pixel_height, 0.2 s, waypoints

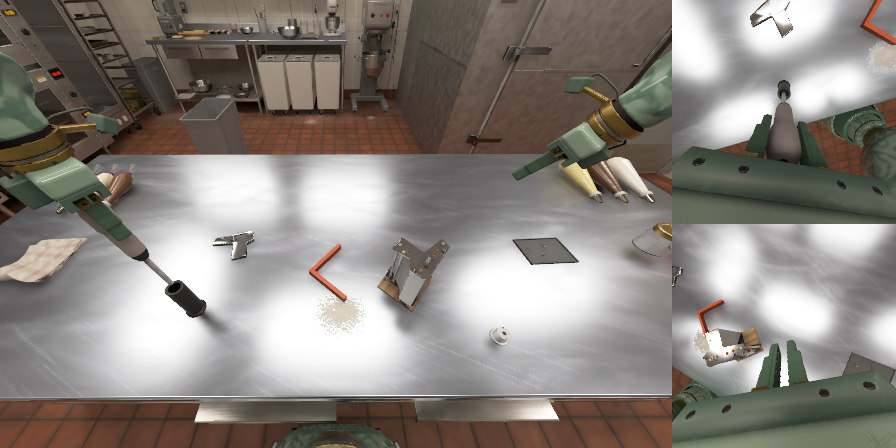R 392 264 404, -32 88 34, 79 5 61, 10. L -363 266 248, 0 100 -1, 85 -1 -52, 34. Base. Head 0 46. Camera 574, 0 72 69, 100 0 0

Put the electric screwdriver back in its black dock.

R522171309500499500501 L132245258500500500490 B500501500 E495502
